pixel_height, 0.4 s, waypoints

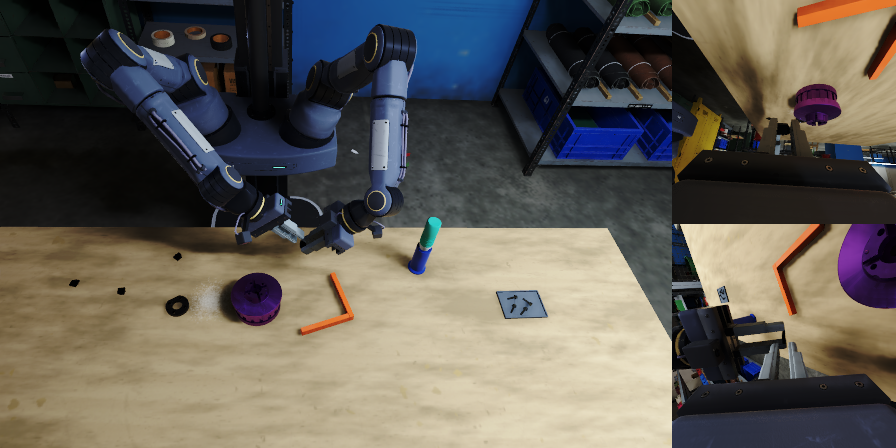R -26 837 647, 69 72 2, -72 69 0, 13. L 2 854 634, -71 71 -4, 6 0 -100, 18. Base. Camera 987, 6 77 63, 100 -8 0

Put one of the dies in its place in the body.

R297236144501502501500 L306244133500500500496
